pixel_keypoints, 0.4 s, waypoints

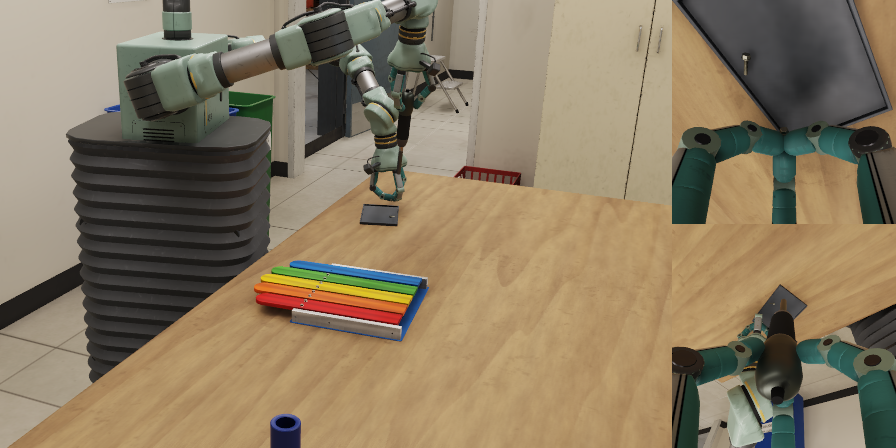R 157 -276 1769, -5 84 54, -100 -3 -5, 28, tips 0 -26 144, 18 9 143, -18 10 143. L 153 -64 2051, 15 93 34, -98 9 19, 0, tips 0 8 133, 6 -4 133, -7 -4 133. Base. Camera 1421, 2 -94 -34

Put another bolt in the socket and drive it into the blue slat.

R572243500575319500560318500t499517493i488492493m516488490 L551395499553460499560459499t500495497i493504495m506504496 B500500500
